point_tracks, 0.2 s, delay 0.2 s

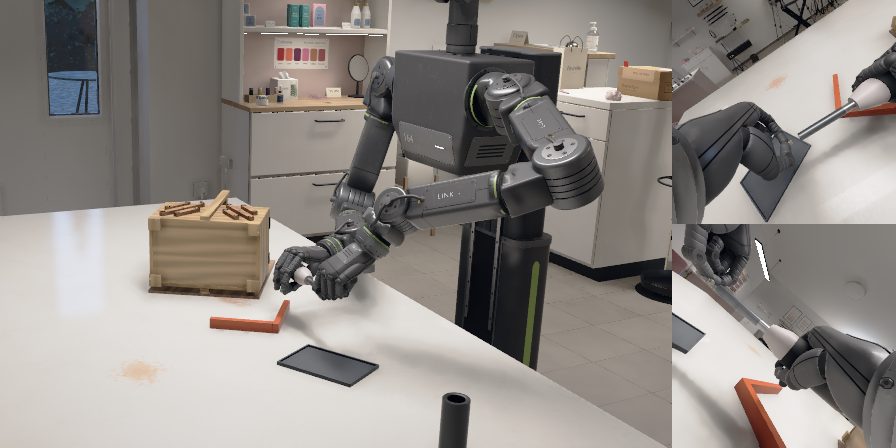R -95 124 1647, -54 79 -28, -49 -57 -66, 0, tips 13 39 102, 17 48 104, 4 28 97, -11 39 103, -24 40 91. L -7 136 1533, -14 88 45, 89 -9 46, 0, tips 15 -34 90, 16 -45 91, 6 -37 53, -8 -36 47, -19 -35 43. Base. Camera 622, 4 -97 -26
0: (319.2, 238.0, 1.680)
1: (287.5, 291.2, 1.653)
2: (282.0, 285.7, 1.640)
3: (0.013, 0.039, 0.102)
4: (0.017, 0.048, 0.104)
5: (0.004, 0.028, 0.097)
6: (-0.011, 0.039, 0.103)
7: (-0.024, 0.040, 0.091)
10: (340.6, 240.6, 1.480)
11: (335.8, 299.3, 1.538)
12: (325.7, 300.7, 1.529)
13: (0.015, -0.034, 0.090)
14: (0.016, -0.045, 0.091)
15: (0.006, -0.037, 0.053)
16: (-0.008, -0.036, 0.047)
17: (-0.019, -0.035, 0.043)
base: (0.000, 0.000, 0.000)

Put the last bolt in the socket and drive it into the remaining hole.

0: (320.9, 238.8, 1.674)
1: (289.1, 292.3, 1.647)
2: (283.6, 286.9, 1.633)
3: (0.011, 0.051, 0.097)
4: (0.017, 0.039, 0.102)
5: (0.005, 0.027, 0.097)
7: (-0.024, 0.039, 0.091)
10: (340.7, 240.5, 1.480)
11: (335.9, 299.2, 1.538)
12: (325.8, 300.7, 1.529)
13: (0.017, -0.051, 0.078)
14: (0.019, -0.030, 0.080)
16: (-0.009, -0.036, 0.047)
17: (-0.018, -0.035, 0.044)
